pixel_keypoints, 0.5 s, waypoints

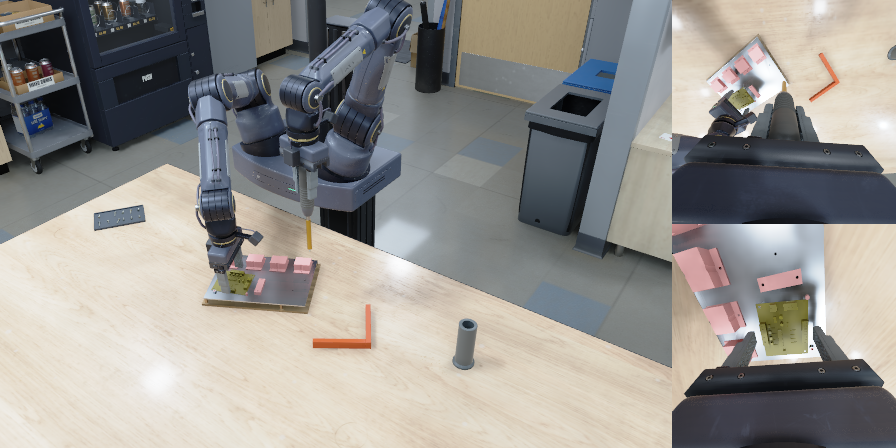R -259 129 1561, 5 77 64, -24 63 -74, 82. L -66 -75 1378, 2 84 54, 68 39 -62, 31. Base. Camera 1007, -2 -84 -54

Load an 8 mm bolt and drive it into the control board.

R389527505404560505390602505 L467373500472450507466445493 B500500500
